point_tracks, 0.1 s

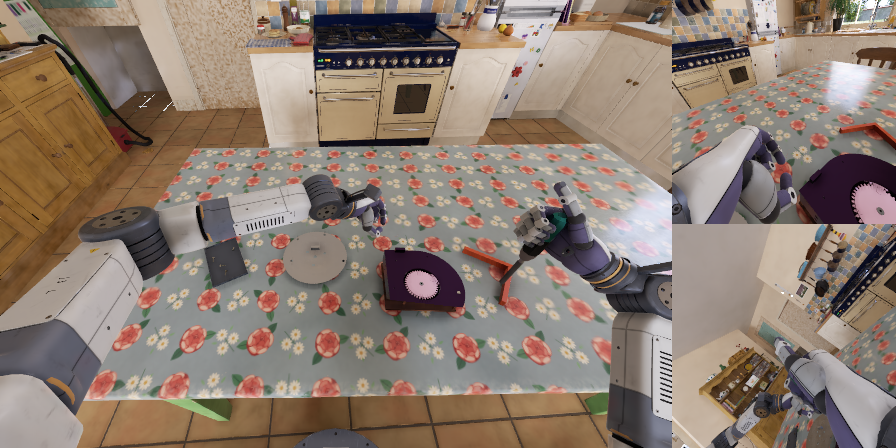R 317 3 434, -98 -10 -15, 0 -85 53, 0, tips 67 94 79, 22 43 76, 5 40 73, -11 37 69, -28 40 69. L 119 13 666, 50 71 49, -38 69 -62, 5, tips 18 -33 107, 18 -61 108, 6 -44 74, -10 -40 66, -21 -39 60. Base. Camera 1390, -1 -68 -73
0: (583.4, 231.4, 0.452)
1: (525.6, 229.9, 0.429)
2: (521.1, 219.8, 0.439)
3: (0.067, 0.094, 0.079)
4: (0.022, 0.043, 0.076)
5: (0.005, 0.040, 0.073)
6: (-0.011, 0.037, 0.069)
7: (-0.028, 0.040, 0.069)
10: (359.9, 192.1, 0.607)
11: (379.6, 231.4, 0.659)
12: (382.2, 224.6, 0.674)
13: (0.018, -0.033, 0.107)
14: (0.018, -0.061, 0.108)
15: (0.006, -0.044, 0.074)
16: (-0.010, -0.040, 0.066)
17: (-0.021, -0.039, 0.060)
base: (0.000, 0.000, 0.000)

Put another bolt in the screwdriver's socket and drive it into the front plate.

0: (581.8, 230.3, 0.448)
1: (523.0, 229.2, 0.426)
2: (518.5, 219.1, 0.437)
3: (0.064, 0.096, 0.079)
4: (0.022, 0.044, 0.072)
5: (0.005, 0.041, 0.067)
6: (-0.011, 0.038, 0.064)
7: (-0.028, 0.041, 0.067)
10: (357.5, 191.9, 0.606)
11: (377.6, 231.2, 0.657)
12: (380.3, 224.4, 0.673)
13: (0.018, -0.033, 0.106)
base: (0.000, 0.002, 0.000)
